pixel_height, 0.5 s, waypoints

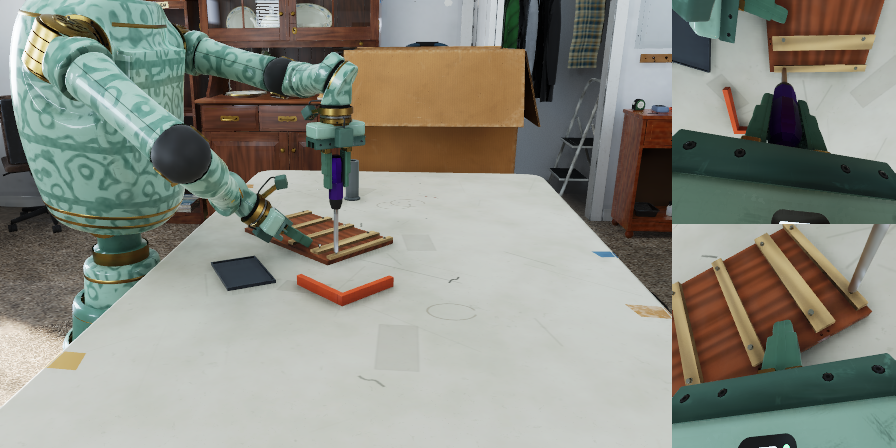R -72 434 1251, 74 60 31, 39 0 -92, 0. L -2 284 1187, 0 100 0, 88 0 47, 27. Base. Camera 458, 0 30 95, 100 1 0

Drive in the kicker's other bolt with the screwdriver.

R304243017499501502500 L336183170500501500473 B500499500
